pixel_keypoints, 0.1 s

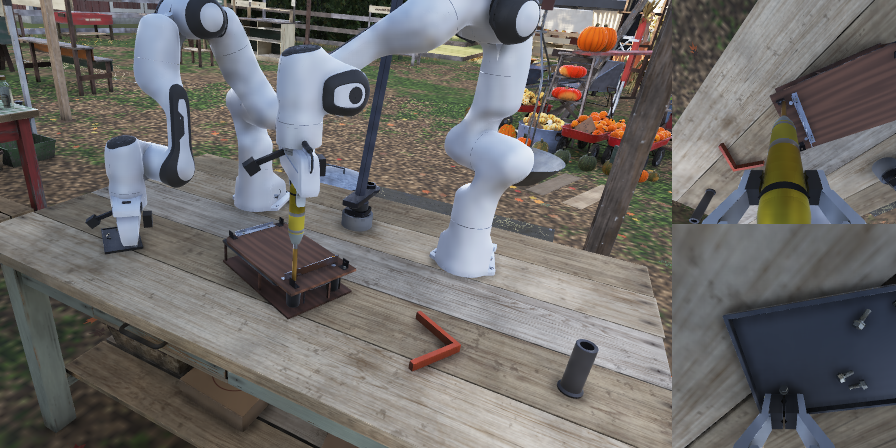R -555 46 1265, -8 90 43, -31 -43 85, 2. L -78 -58 939, -6 90 43, -29 -43 85, 34. Camera 648, 8 -90 -43

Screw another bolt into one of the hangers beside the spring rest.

R294457496299518499299516493 L463365497460449482462455513
